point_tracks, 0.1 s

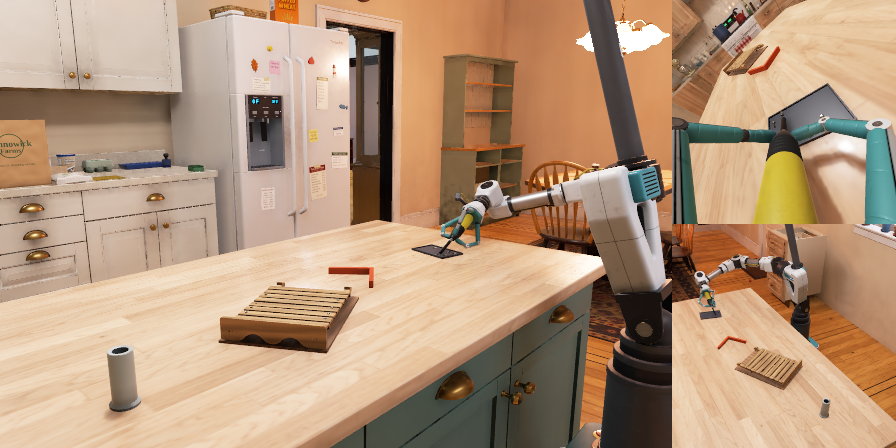R 382 62 1742, -61 60 -51, 6 68 73, 20, tips 0 -17 166, 16 8 166, -13 7 166. Base. Camera 446, -1 -98 -20
0: (466.3, 220.1, 1.803)
1: (449.6, 237.6, 1.727)
2: (448.4, 245.3, 1.756)
3: (0.000, -0.017, 0.166)
4: (0.016, 0.008, 0.166)
5: (-0.013, 0.007, 0.166)
base: (0.000, 0.000, 0.000)

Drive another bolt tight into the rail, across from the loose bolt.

0: (465.5, 220.3, 1.801)
1: (448.5, 239.4, 1.731)
2: (447.8, 244.3, 1.749)
3: (0.000, 0.003, 0.153)
4: (-0.011, -0.009, 0.140)
5: (0.010, -0.004, 0.150)
